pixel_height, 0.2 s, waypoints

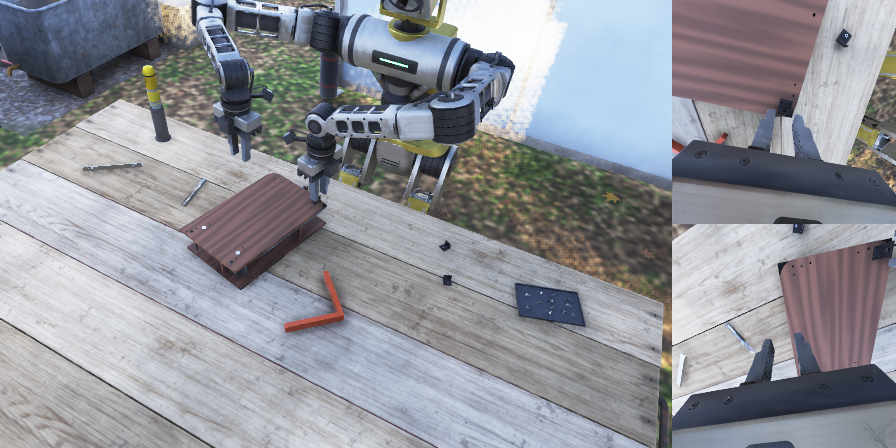R -193 739 993, -1 100 -1, 79 0 -61, 29. L 3 809 939, 0 100 0, 65 0 76, 25. Base. Camera 921, 4 70 71, 100 -6 0

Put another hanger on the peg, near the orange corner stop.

L318189120 B500500500
